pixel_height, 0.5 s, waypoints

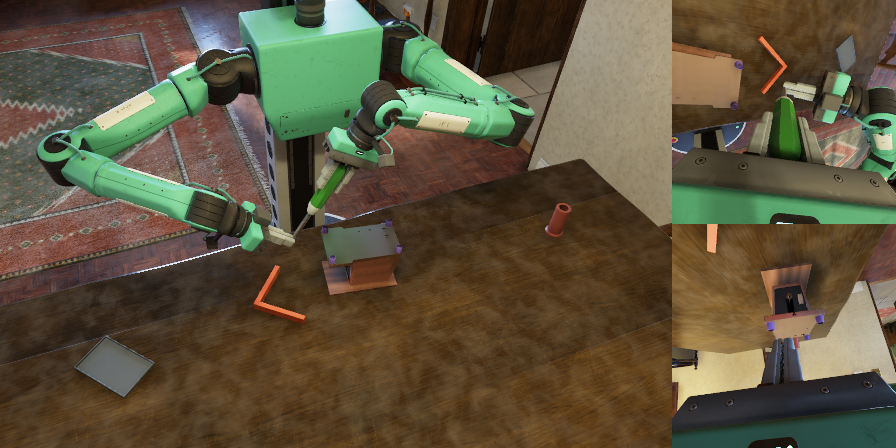R -90 900 844, 75 62 22, -28 0 96, 2. L 3 753 869, -48 87 -12, -83 -50 -24, 29. Camera 1096, 2 71 71, 100 -2 0

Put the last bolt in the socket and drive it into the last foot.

R287238198500500499499 L326186337500500500472
